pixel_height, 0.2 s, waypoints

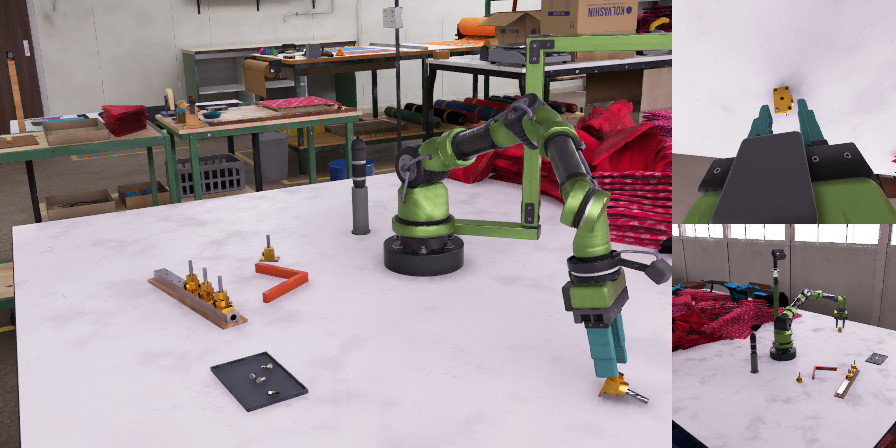R 358 489 925, 17 98 -12, 56 0 83, 38. Camera 540, -1 29 96, 100 4 0

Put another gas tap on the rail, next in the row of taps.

R610366043500500499500
